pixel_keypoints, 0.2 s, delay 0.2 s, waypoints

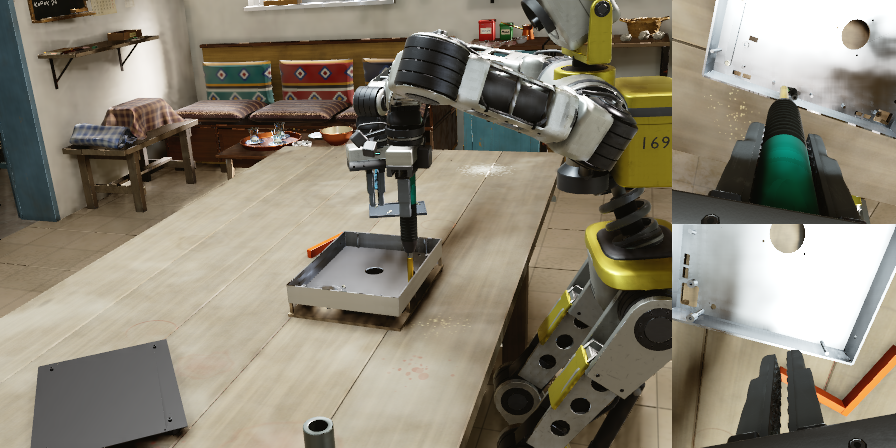R 86 -51 1559, 7 94 34, -99 10 -7, 7. L 132 -32 1356, 7 94 34, 30 -35 89, 31. Base. Camera 647, -7 -94 -34

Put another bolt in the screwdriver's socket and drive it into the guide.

R536380501547461500532464500 L568381501571473491569479511 B500500500
